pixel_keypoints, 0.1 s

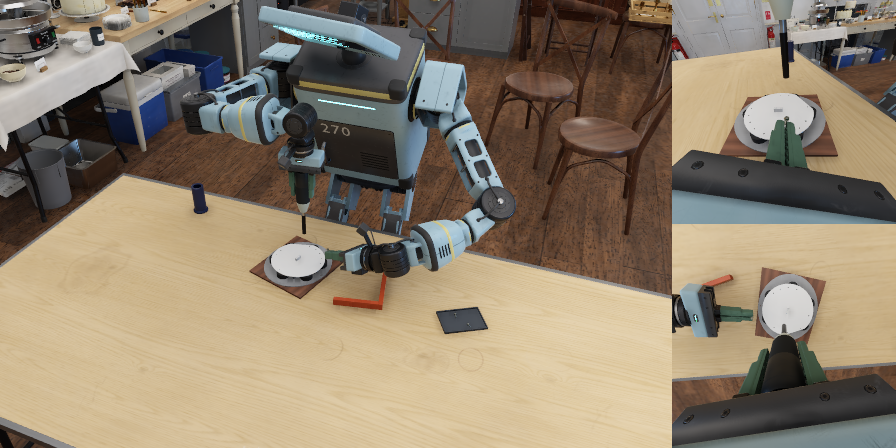R -89 -87 1569, 0 81 59, -97 -14 18, 38. L -15 85 1621, -78 -3 62, 61 -20 76, 2. Base. Camera 1090, 0 -81 -58

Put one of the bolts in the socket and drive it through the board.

R472395490481455493467454489 L521547510487538505484540509
